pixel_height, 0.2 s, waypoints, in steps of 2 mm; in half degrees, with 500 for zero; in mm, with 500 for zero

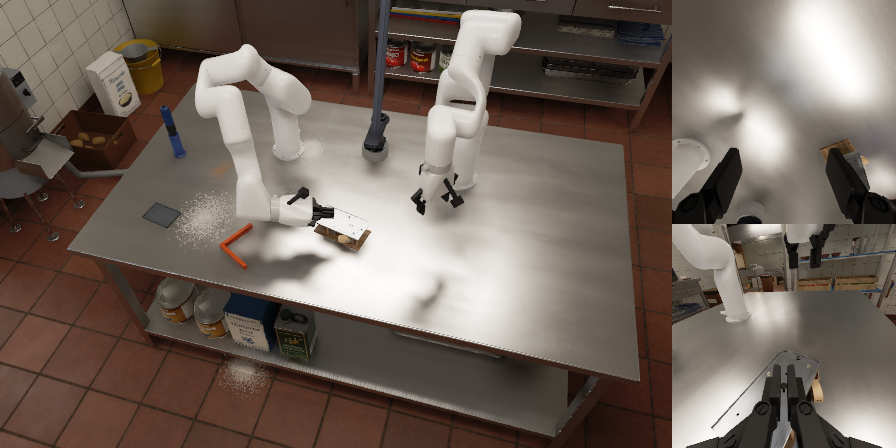R -86 1277 1150, 98 19 4, 3 9 -100, 6. L 237 1185 1096, 0 100 0, -83 0 -55, 84. Camera 2156, -3 76 65, 100 4 0

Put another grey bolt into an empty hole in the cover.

R327217430491499497494 L432202485500500500500
